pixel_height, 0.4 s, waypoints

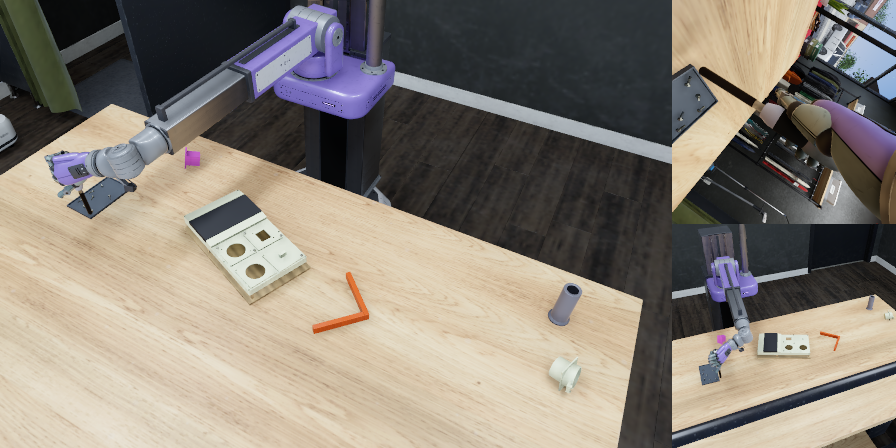R -677 860 1062, -58 26 77, -78 12 -62, 0, tips 65 96 79, 21 44 85, 5 35 81, -11 33 77, -28 41 74. Base. Camera 1021, 1 71 71, 100 -1 0

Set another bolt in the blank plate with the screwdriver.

R063166152500500500500t499499502i500498495m500500495r500500495l500500499 B500500500
